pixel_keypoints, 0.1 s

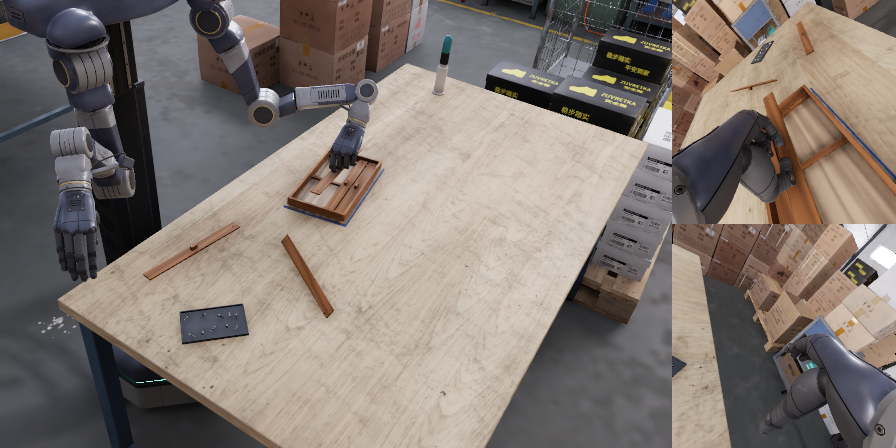R -491 72 1291, -1 91 42, 27 41 -87, 96, tips 15 -12 123, 21 106 124, 4 106 125, -13 107 122, -28 104 102. L 8 -158 1885, -9 80 59, 42 -51 75, 5, tips 17 -33 106, 18 -62 107, 6 -44 66, -10 -41 59, -21 -41 53. Base. Camera 1115, 7 -78 -62

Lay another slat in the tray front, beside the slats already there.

R247470500259533500255572500 L506367509503418507500422510t500498499i501503499m500500500r500500501l500500500 B500500500
